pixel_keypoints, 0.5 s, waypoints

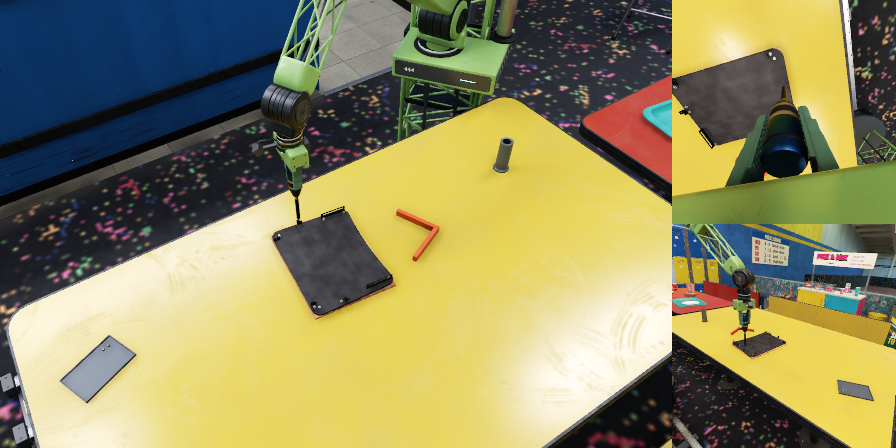R -107 -106 1502, 3 68 73, -44 -65 62, 36. Base. Camera 1971, -3 -68 -73

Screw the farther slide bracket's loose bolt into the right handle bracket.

R457387508464448509458432505
